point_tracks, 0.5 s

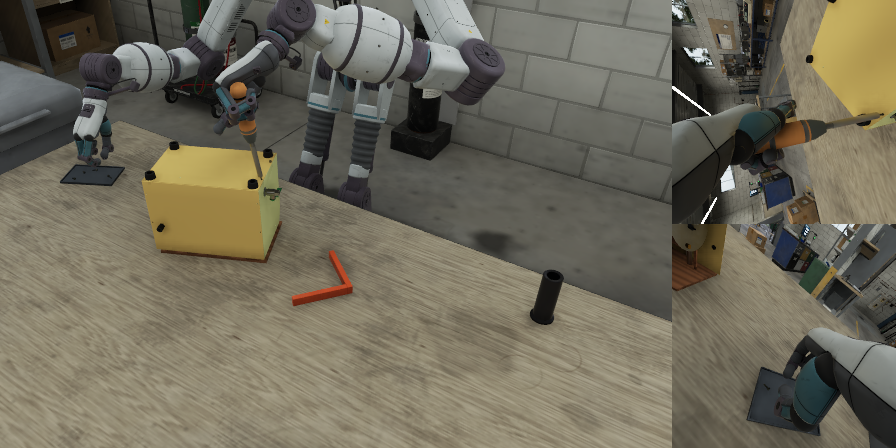R -652 -173 1616, 0 81 58, -29 56 -78, 4, tips 24 41 133, 27 76 135, 9 54 93. L -169 -173 1097, 15 94 -30, 99 -14 5, 0, tips 85 -117 98, 31 -39 88, 7 -40 74. Base. Camera 856, 0 -81 -58
0: (89.1, 120.9, 1.545)
1: (102.2, 158.5, 1.625)
2: (97.0, 162.5, 1.606)
3: (0.024, 0.041, 0.133)
4: (0.027, 0.076, 0.135)
5: (0.009, 0.054, 0.093)
10: (238.4, 75.6, 1.133)
11: (250.3, 130.1, 1.097)
12: (239.8, 131.6, 1.096)
13: (0.085, -0.117, 0.098)
14: (0.031, -0.039, 0.088)
15: (0.007, -0.040, 0.074)
base: (0.000, 0.000, 0.000)

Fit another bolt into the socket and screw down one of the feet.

0: (89.2, 120.5, 1.545)
1: (102.3, 158.1, 1.624)
2: (97.2, 162.1, 1.606)
3: (0.024, 0.041, 0.134)
10: (250.2, 71.9, 1.159)
11: (259.1, 122.2, 1.112)
12: (248.6, 122.7, 1.109)
13: (0.084, -0.118, 0.099)
14: (0.032, -0.040, 0.081)
15: (0.007, -0.046, 0.069)
